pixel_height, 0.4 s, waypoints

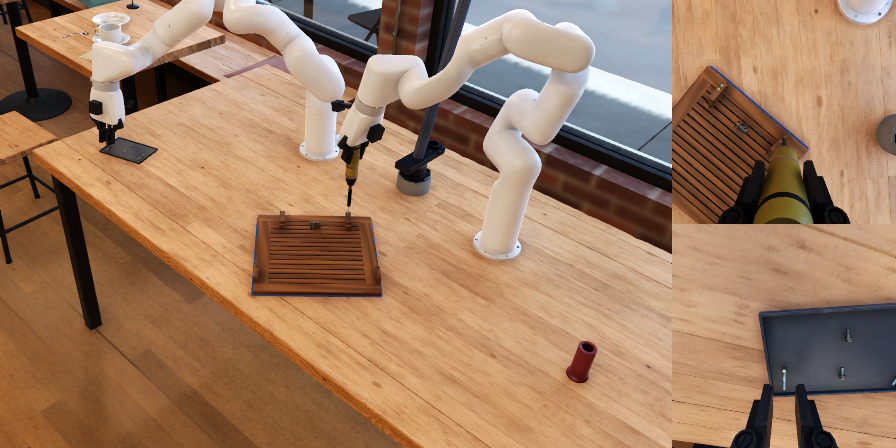R -638 1086 1839, -8 98 -15, 89 0 -46, 20. L 97 912 1523, -18 97 18, 73 1 68, 33. Camera 1137, 3 60 80, 100 -6 0

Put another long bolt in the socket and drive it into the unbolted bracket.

R106135047500500500489 L353152222500500500467
